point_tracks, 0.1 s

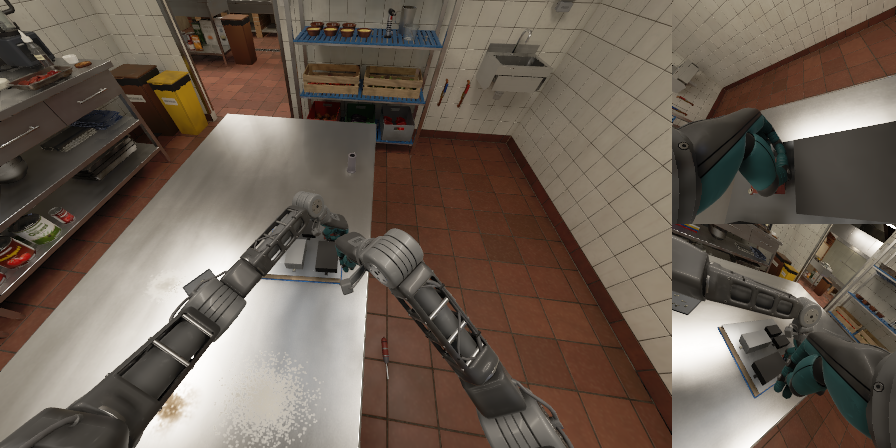R 27 107 567, -2 62 78, -45 -71 55, 0, tips 14 65 113, 20 39 120, 5 38 118, -10 43 55. L -5 58 838, -13 64 76, -93 19 -32, 0, tips 18 -42 105, 19 -53 107, 6 -44 68, -10 -41 61. Base. Head 19 52. Camera 1486, 0 -61 -79
0: (348.7, 238.3, 0.473)
1: (347.4, 268.4, 0.562)
2: (343.6, 262.0, 0.573)
3: (0.014, 0.065, 0.113)
4: (0.020, 0.039, 0.120)
5: (0.005, 0.038, 0.118)
6: (-0.010, 0.043, 0.055)
10: (338.1, 217.2, 0.747)
11: (331.2, 239.0, 0.835)
12: (336.2, 237.9, 0.841)
13: (0.018, -0.042, 0.105)
14: (0.019, -0.053, 0.107)
15: (0.006, -0.044, 0.068)
16: (-0.010, -0.041, 0.061)
base: (0.000, 0.000, 0.000)
head: (0.329, 0.915)

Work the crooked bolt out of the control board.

0: (348.5, 238.2, 0.473)
1: (347.2, 268.3, 0.562)
2: (343.5, 261.9, 0.572)
3: (0.017, 0.065, 0.113)
4: (0.019, 0.036, 0.119)
6: (-0.011, 0.042, 0.056)
10: (338.0, 216.8, 0.747)
11: (331.1, 238.6, 0.835)
12: (336.1, 237.5, 0.841)
13: (0.018, -0.041, 0.106)
14: (0.019, -0.052, 0.107)
15: (0.006, -0.043, 0.069)
